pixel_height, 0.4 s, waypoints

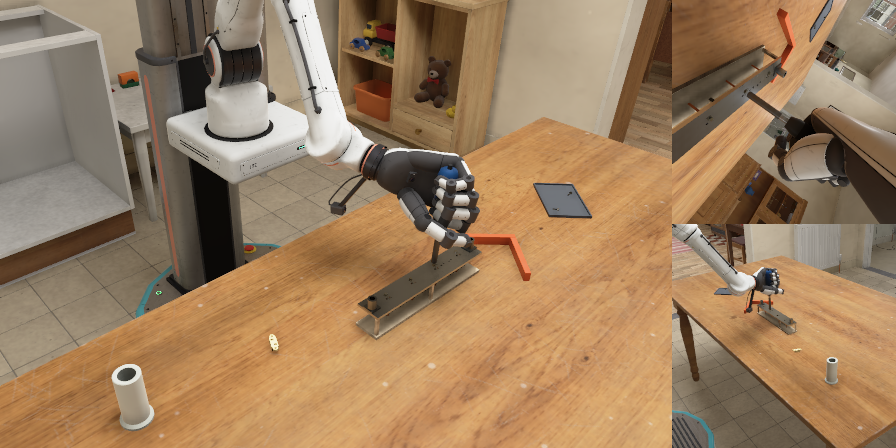R 219 548 800, 40 17 -90, 89 17 43, 0, tips 49 92 145, 29 59 91, 7 55 93, -14 51 86, -31 49 81. Base. Camera 717, 1 55 84, 100 -1 0

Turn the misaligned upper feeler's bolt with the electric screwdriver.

R453238169501526501500t499501500i501508493m499510493r499511493l499506491 B500499500
